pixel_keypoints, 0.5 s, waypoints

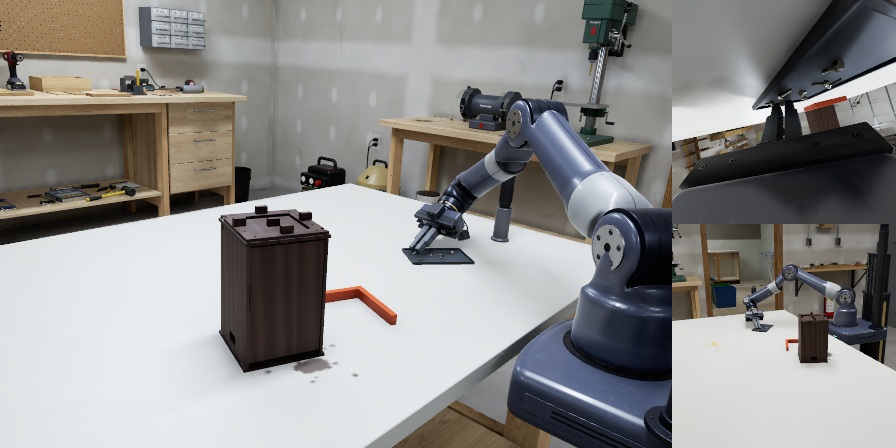R 192 55 1301, -63 66 -41, 70 24 -68, 6. Base. Camera 436, 6 -96 -29

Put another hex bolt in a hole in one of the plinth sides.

R575410353548481365556485368 B500500500
